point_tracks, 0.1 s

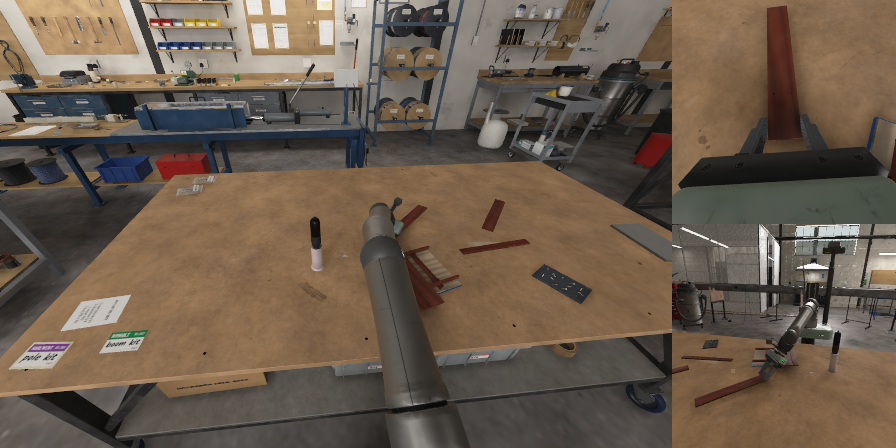R 252 27 1089, 43 29 86, 76 39 -51, 47. Base. Camera 1457, 0 -80 -60
0: (386.3, 221.0, 0.986)
1: (386.7, 226.1, 1.106)
2: (400.4, 232.4, 1.072)
base: (0.000, 0.000, 0.000)

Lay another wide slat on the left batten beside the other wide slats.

0: (377.2, 222.3, 0.979)
1: (378.4, 227.8, 1.097)
2: (390.3, 232.7, 1.070)
